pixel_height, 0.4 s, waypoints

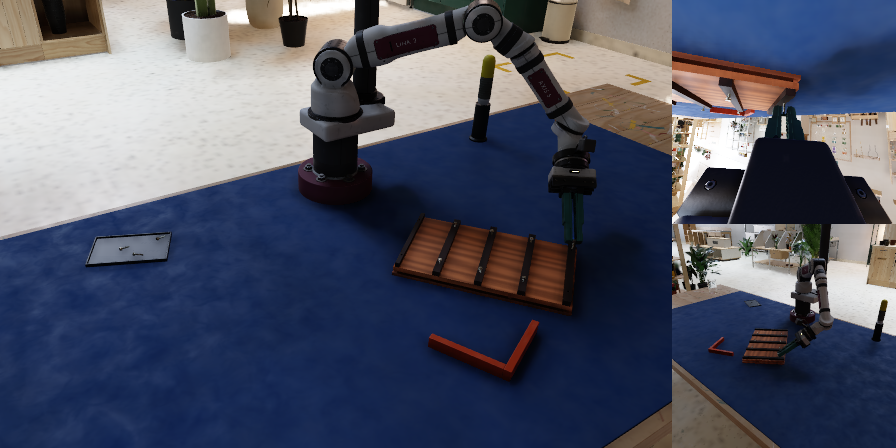R 449 602 929, -12 58 -81, 99 -1 -16, 6. Camera 653, 0 53 85, 100 -1 0

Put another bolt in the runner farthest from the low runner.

R572238047500500500494
